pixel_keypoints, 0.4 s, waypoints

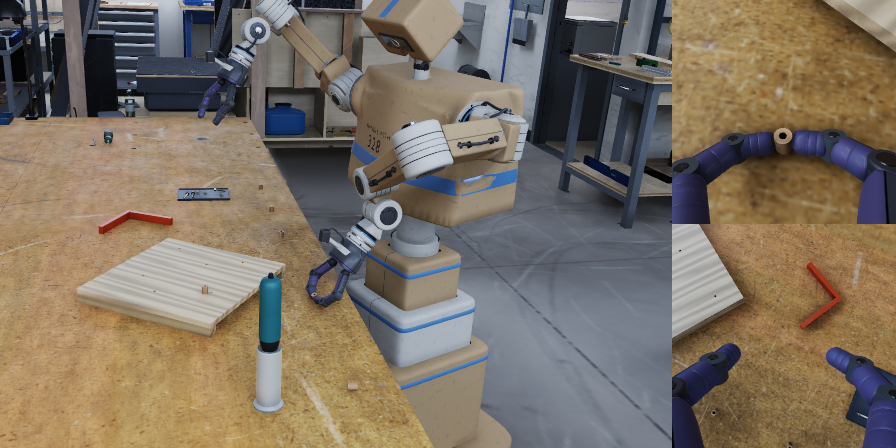R -311 -267 1770, -48 88 2, -55 -32 77, 70, tips 0 -44 146, 0 43 147. L -48 160 1492, -61 79 0, -43 -33 84, 10, tips 0 13 130, 0 -13 130. Base. Camera 1440, 5 -93 -35

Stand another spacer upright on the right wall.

R397274500382344498365332502i500500500 L513546501474609503481620500t500502500i500498500 B500500500
